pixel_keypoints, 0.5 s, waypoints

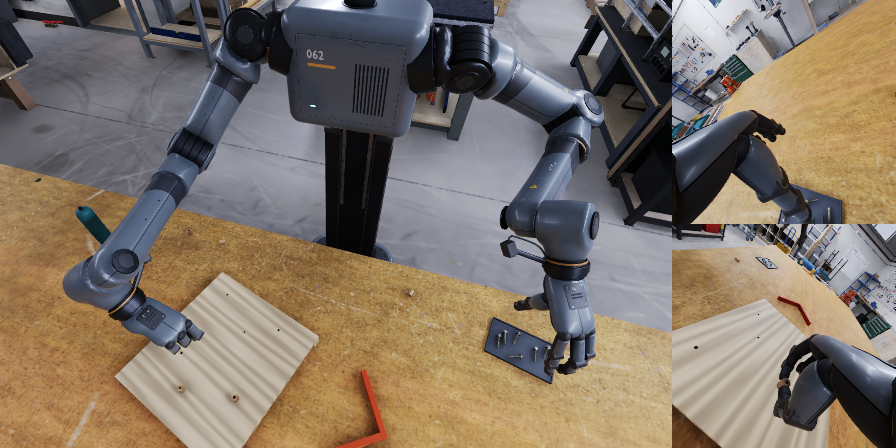R -326 244 714, 0 64 77, 90 34 -27, 1, tips 17 33 107, 25 56 109, 6 45 63, -14 43 56. L 370 204 609, -2 64 77, -19 -75 63, 96, tips 17 13 122, 29 -106 123, 6 -107 125, -18 -107 121. Base. Camera 1542, 2 -65 -76

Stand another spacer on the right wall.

R313669488333698488338703489t502506498i499494496m500500500r500500500 L736620500 B500500500
